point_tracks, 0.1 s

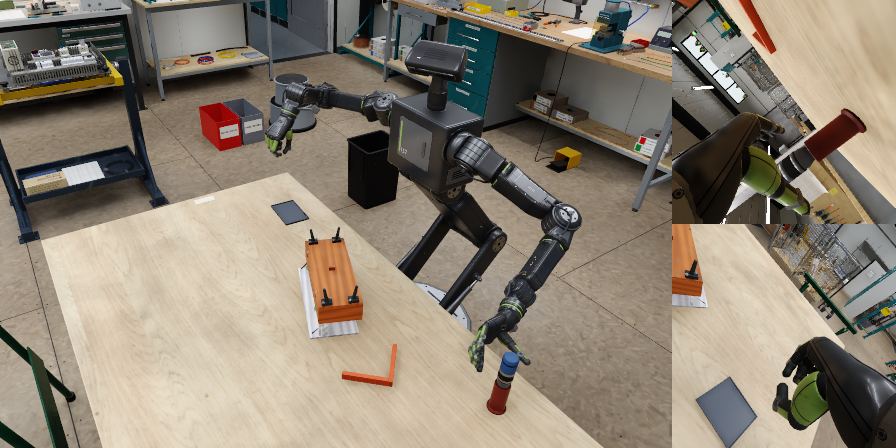R -192 -242 1864, -2 83 56, -62 43 -66, 2, tips 18 35 107, 18 59 108, 6 43 74, -10 40 66, -21 39 60. L 399 336 1266, 5 64 -77, 99 -12 -3, 96, tips 15 12 123, 21 -101 126, 4 -107 125, -13 -107 122, -27 -102 103. Base. Camera 1103, 2 -83 -56
0: (279.5, 123.1, 1.797)
1: (283.0, 153.7, 1.872)
2: (278.8, 155.8, 1.857)
3: (0.018, 0.035, 0.107)
4: (0.018, 0.059, 0.108)
5: (0.006, 0.043, 0.074)
6: (-0.010, 0.040, 0.066)
7: (-0.021, 0.039, 0.060)
10: (487.0, 323.2, 1.358)
11: (524.7, 359.8, 1.265)
12: (476.4, 365.0, 1.268)
13: (0.015, 0.012, 0.123)
14: (0.021, -0.101, 0.126)
15: (0.004, -0.107, 0.125)
16: (-0.013, -0.107, 0.122)
17: (-0.027, -0.102, 0.103)
base: (0.000, 0.000, 0.000)

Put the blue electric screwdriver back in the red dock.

0: (279.5, 123.1, 1.797)
1: (283.0, 153.6, 1.871)
2: (278.8, 155.8, 1.857)
10: (486.6, 322.6, 1.361)
11: (524.3, 359.0, 1.267)
12: (476.1, 364.3, 1.270)
13: (0.015, 0.013, 0.123)
14: (0.021, -0.105, 0.124)
16: (-0.013, -0.106, 0.122)
17: (-0.028, -0.104, 0.102)
